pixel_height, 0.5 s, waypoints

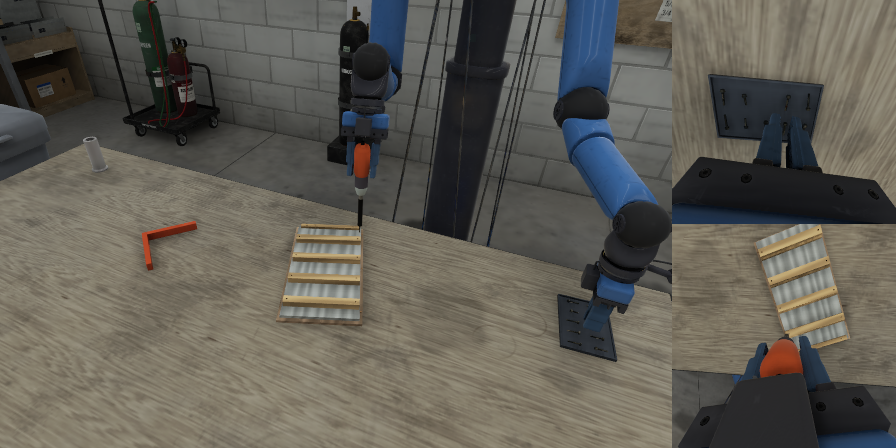R 59 450 837, -6 95 -31, -98 0 20, 39. L 492 620 563, 1 100 0, -44 1 -90, 12. Base. Camera 665, 0 58 82, 100 -1 0

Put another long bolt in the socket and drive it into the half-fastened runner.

R359172209500500500462 L593319045 B500500500
